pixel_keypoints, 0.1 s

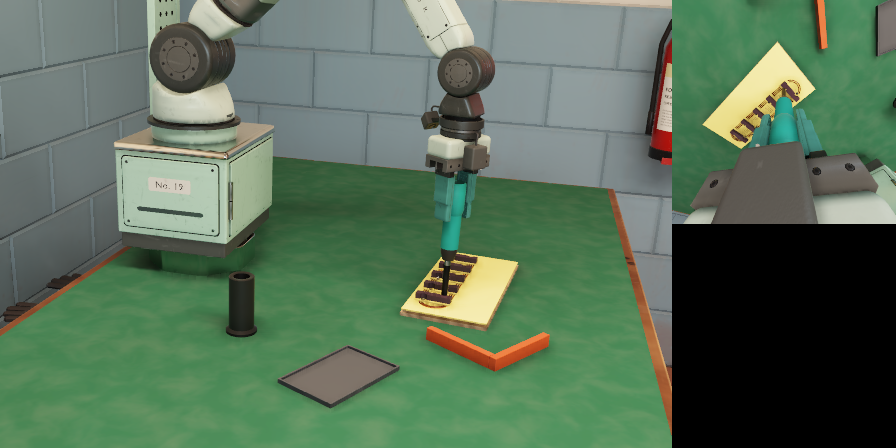R 188 -21 1339, -5 95 30, -79 14 -59, 34. Camera 552, 4 -95 -31

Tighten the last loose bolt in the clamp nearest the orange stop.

R622370500620478493611480508
